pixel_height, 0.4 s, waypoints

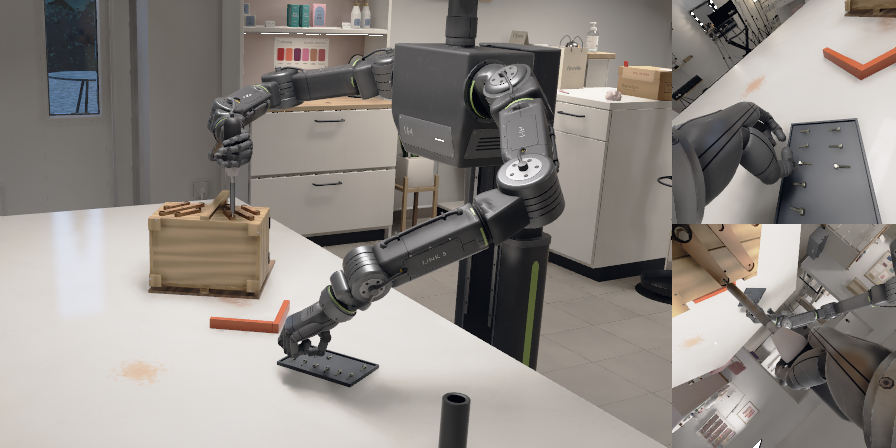R -215 332 1687, -40 15 -90, 90 22 -37, 0, tips 14 40 102, 15 47 104, 4 30 99, -11 39 103, -23 39 91. L -31 597 1357, 0 97 23, 100 0 1, 3, tips 15 -28 90, 15 -51 91, 6 -37 62, -9 -34 55, -18 -33 50. Base. Camera 622, 1 26 97, 100 -4 0

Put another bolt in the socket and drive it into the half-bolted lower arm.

R220161288500500500500t504516493i501485493m500499500r500500500l500499499 L303356024500500500501t500500500i500500500m500500500r500500500l500500499 B500500500
